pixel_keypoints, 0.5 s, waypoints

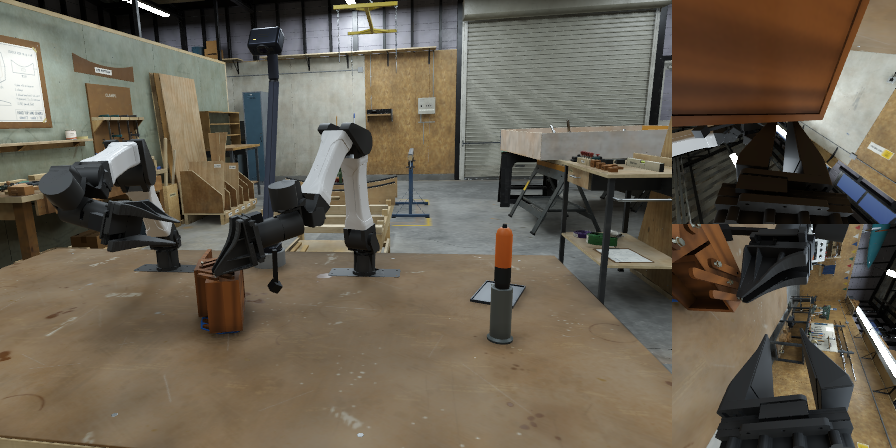R -322 15 923, 96 26 -14, 24 -96 -12, 40. L -238 95 958, -84 30 -45, 51 16 -85, 14. Camera 419, -3 -98 -21

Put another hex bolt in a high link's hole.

R282485500333532500339488500 L441526499390555499385550499
